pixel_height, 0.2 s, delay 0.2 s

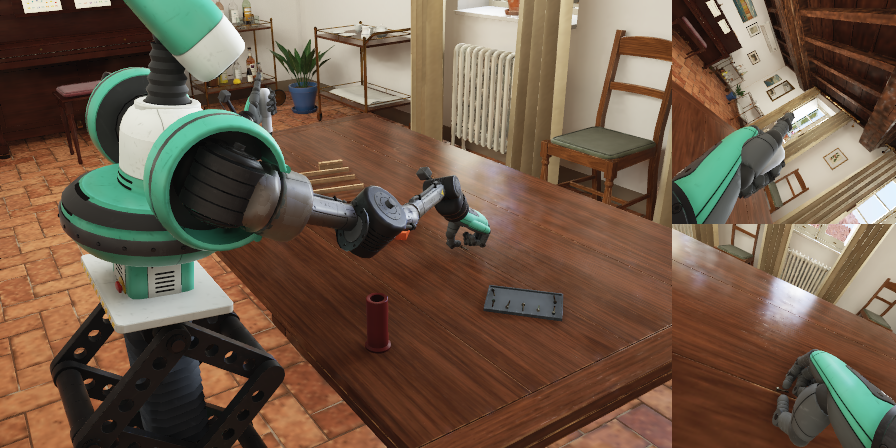R 265 699 1378, -12 97 21, 91 3 40, 2, tips 17 34 106, 18 59 108, 6 43 74, -10 40 66, -22 39 60. L -171 421 1846, 91 -25 34, 37 9 -92, 0, tips 68 -94 79, 21 -36 79, 5 -30 68, -11 -28 64, -27 -34 70. Base. Camera 706, -2 41 91, 100 4 0

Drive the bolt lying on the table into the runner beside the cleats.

R461246007500500500501t500500500i500500500m500500500r500500500l500500500 L281093279500500500500t496499502i501499494m500498494r499498496l500499497 B500500500
